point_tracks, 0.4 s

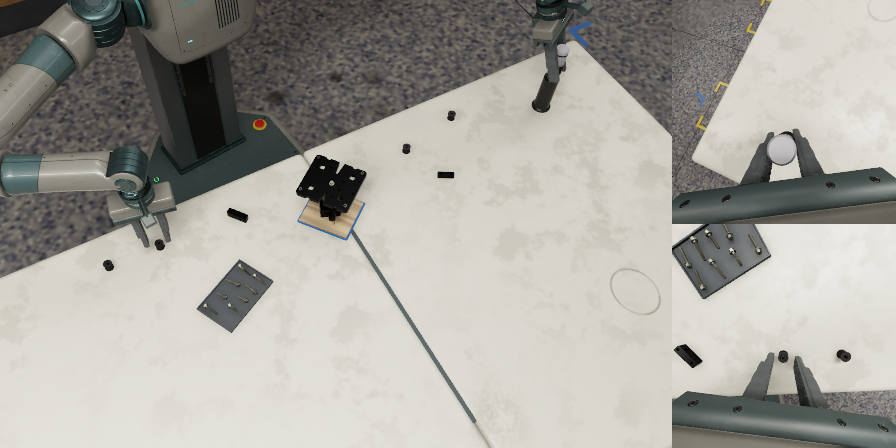R -399 31 1539, -1 52 85, -95 25 -17, 36. L 543 -373 1699, 29 65 70, -53 72 -45, 33. Base. Camera 2128, 1 -53 -85
0: (143.2, 207.7, 1.436)
1: (167.8, 233.8, 1.543)
2: (142.6, 240.1, 1.534)
10: (553.1, 29.3, 1.615)
11: (552.3, 77.5, 1.687)
12: (560.6, 64.2, 1.711)
base: (0.000, 0.000, 0.000)

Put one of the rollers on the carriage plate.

0: (145.5, 213.1, 1.455)
1: (169.4, 238.8, 1.561)
2: (144.6, 245.2, 1.552)
10: (552.6, 29.9, 1.616)
11: (552.6, 76.2, 1.692)
12: (558.6, 66.5, 1.709)
